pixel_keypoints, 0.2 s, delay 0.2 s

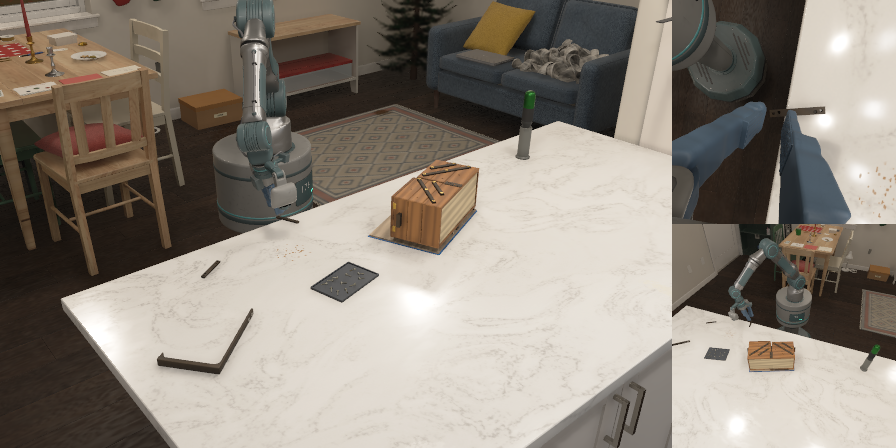R -160 -45 1954, 20 72 66, 54 48 -69, 24. Base. Camera 1674, -1 -88 -47

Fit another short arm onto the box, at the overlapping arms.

R424430498433470500447475502
